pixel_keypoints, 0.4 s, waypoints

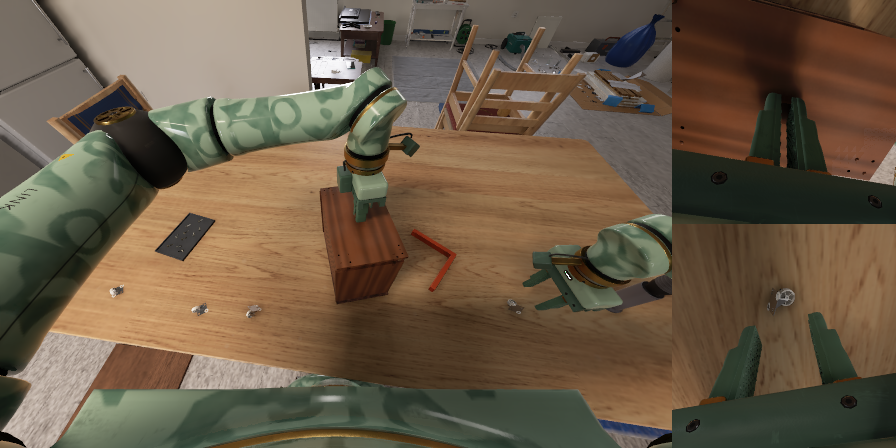R 438 153 487, -1 58 81, -4 -81 58, 40. L 49 -22 461, 1 63 77, 18 76 -63, 7. Base. Head 0 54. Camera 566, 0 -59 -81

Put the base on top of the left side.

R749569501 L526410503522488508520477498 B500500500 E500499
